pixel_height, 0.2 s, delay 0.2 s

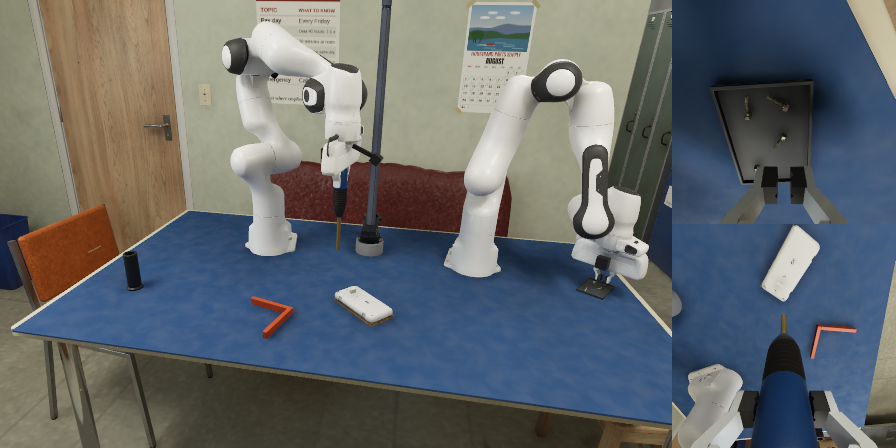R 20 316 1134, -1 100 0, -34 0 -94, 37. L 842 633 1223, 0 100 0, 64 0 -77, 9. Camera 681, 1 36 93, 100 -2 0

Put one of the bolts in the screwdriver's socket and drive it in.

R340179367500500500490 L599279038500551500501
